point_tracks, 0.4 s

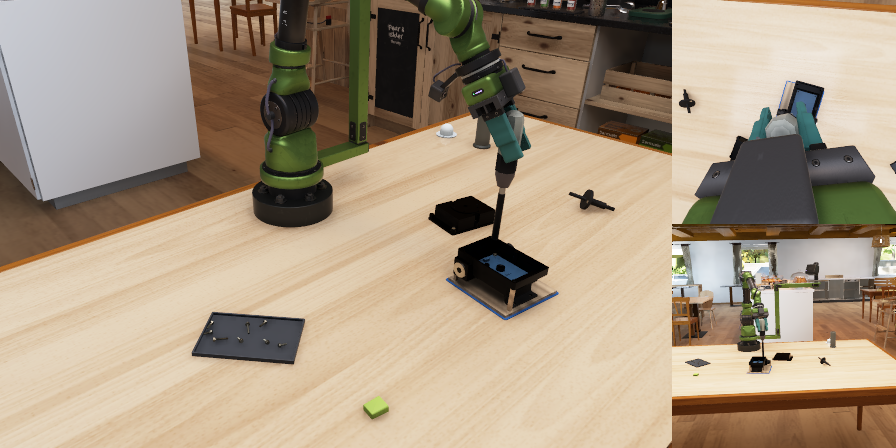R 281 -118 885, 45 88 17, -51 41 -75, 35. Camera 553, 0 -88 -48
0: (483.7, 76.6, 0.864)
1: (519.6, 142.1, 0.905)
2: (510.0, 153.0, 0.864)

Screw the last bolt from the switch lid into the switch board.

0: (463.8, 65.1, 0.915)
1: (495.9, 130.3, 0.943)
2: (492.2, 133.9, 0.928)
